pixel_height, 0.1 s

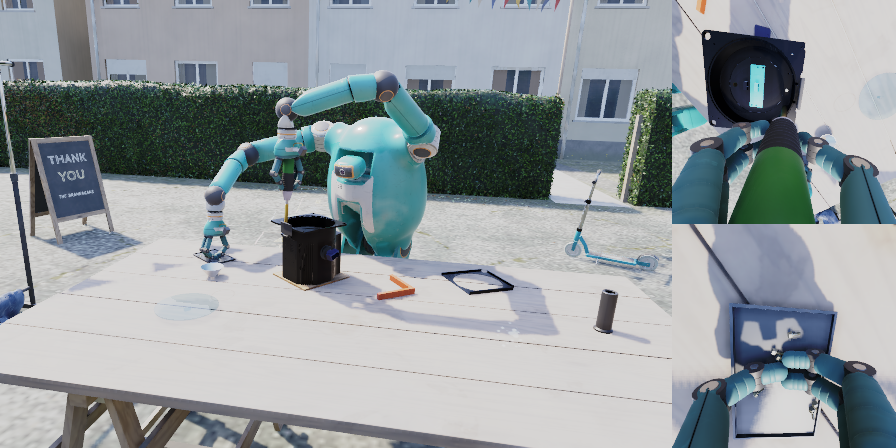R -429 586 1635, 0 100 -10, -63 -8 -77, 0, tips 0 -5 128, 12 7 130, -12 4 129. L -149 272 1468, -1 100 0, -72 -1 -70, 26, tips 0 21 144, 12 -23 146, -12 -22 146. Base. Camera 587, 1 26 97, 100 -3 0

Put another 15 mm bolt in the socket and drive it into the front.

R214258000500500500500t500504498i500497499m500499500 L286185313500500500485t500481492i500518494m500515495 B500500500
